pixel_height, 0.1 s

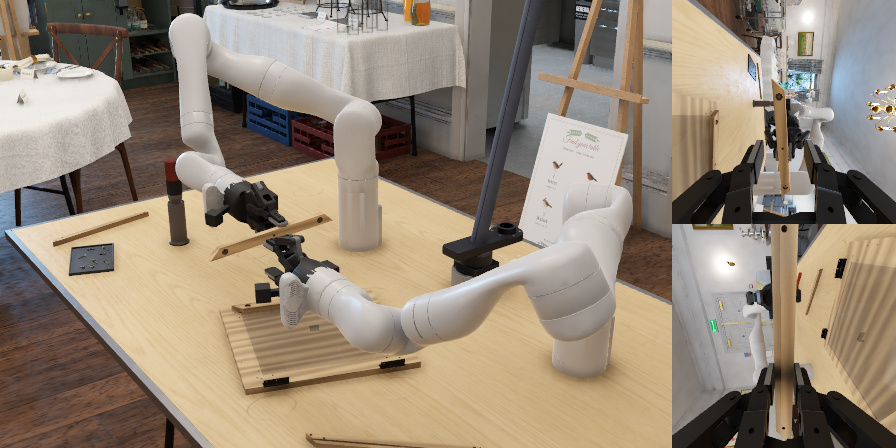R -121 630 1554, 57 10 -81, -1 99 11, 19. L -116 631 1401, -56 0 83, 0 -100 0, 45. Camera 821, -1 37 93, 100 2 0

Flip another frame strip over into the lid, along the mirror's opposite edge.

R278232190490501499481 L274259190500500500500
